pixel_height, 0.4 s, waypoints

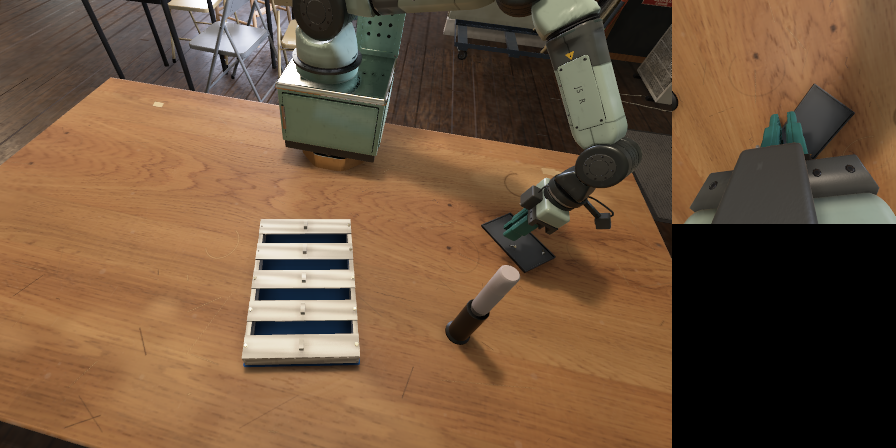R 406 574 440, -25 97 8, 34 1 94, 11. Camera 651, 3 79 62, 100 -4 0

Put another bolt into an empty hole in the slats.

R520231059502501506499
